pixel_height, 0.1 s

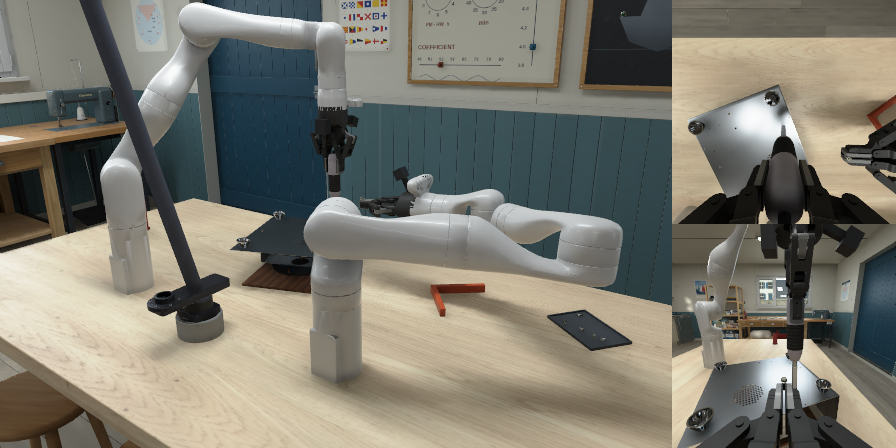R 73 391 1339, -79 9 60, 61 0 79, 2. L -12 304 1429, 0 100 0, 79 0 -61, 31. Camera 599, -1 31 95, 100 2 0

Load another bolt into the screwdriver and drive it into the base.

R368203208500500500499 L333163293500500500490
